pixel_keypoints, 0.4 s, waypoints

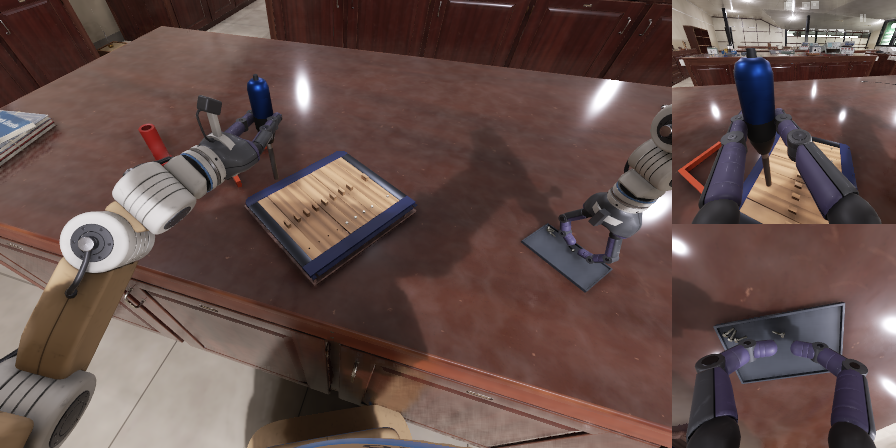R 511 55 642, 1 64 77, 33 73 -60, 14, tips 0 -15 130, 0 15 131. L -102 -175 510, 50 -61 61, 87 35 -36, 24, tips 0 -7 151, 0 -48 156. Base. Head -8 50. Camera 545, 0 -64 -77

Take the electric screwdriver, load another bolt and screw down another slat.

R775480499729525502742547495t500497500i500503499 L389395499446348504433342494t501446449i500574483 E500500
